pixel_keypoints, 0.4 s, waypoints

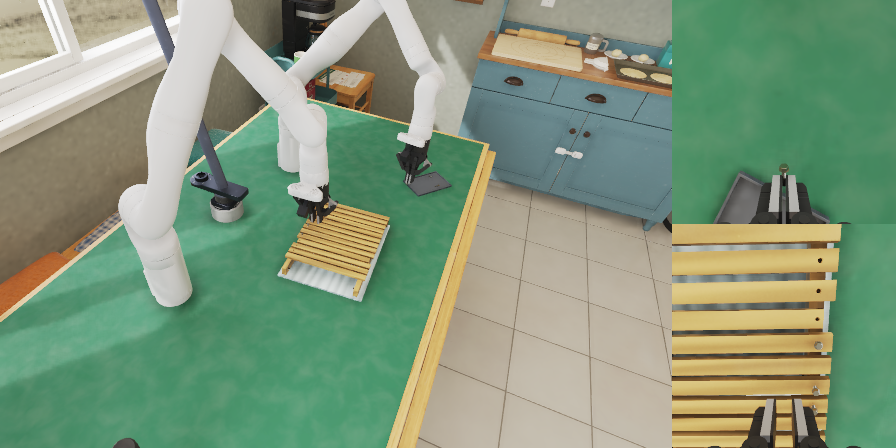R -56 -25 1186, 0 65 76, -94 -27 23, 11. L 254 -163 1417, -11 83 54, -81 -39 44, 2. Camera 889, 5 -74 -67

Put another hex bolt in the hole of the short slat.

R501431521508468531500464531 L559383493548436462550437466
